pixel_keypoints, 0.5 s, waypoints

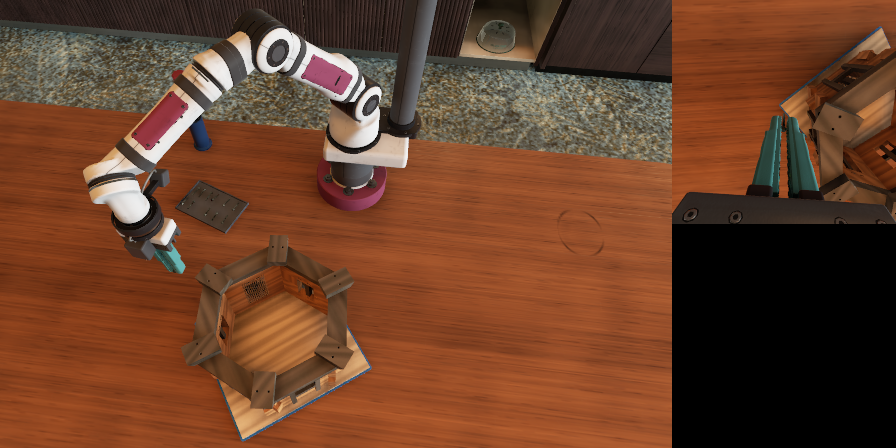R -286 74 827, 5 54 84, 97 19 -18, 6. Camera 936, 0 -53 -85

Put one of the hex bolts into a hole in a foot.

R336544421342627391355631393
